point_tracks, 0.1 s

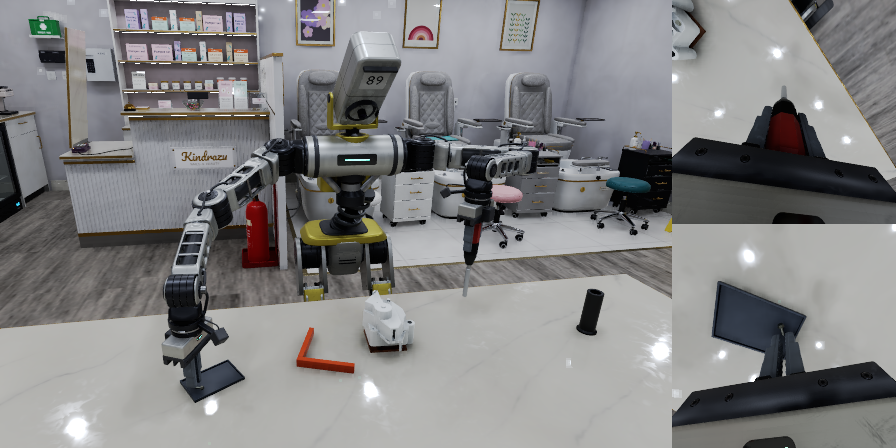R -297 323 904, -2 94 35, -25 33 -91, 6. L 363 56 1161, -2 94 34, 68 -24 69, 33. Base. Camera 645, 1 -94 -34
0: (186.9, 328.8, 0.863)
1: (196.2, 373.7, 0.916)
2: (189.3, 382.0, 0.892)
10: (475.9, 200.9, 1.121)
11: (474.9, 241.1, 1.180)
12: (465.6, 246.5, 1.143)
base: (0.000, 0.000, 0.000)

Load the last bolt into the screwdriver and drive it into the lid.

0: (188.0, 331.8, 0.865)
1: (197.4, 376.3, 0.919)
2: (190.0, 385.1, 0.894)
10: (475.9, 200.5, 1.121)
11: (474.0, 241.2, 1.176)
12: (466.5, 245.6, 1.146)
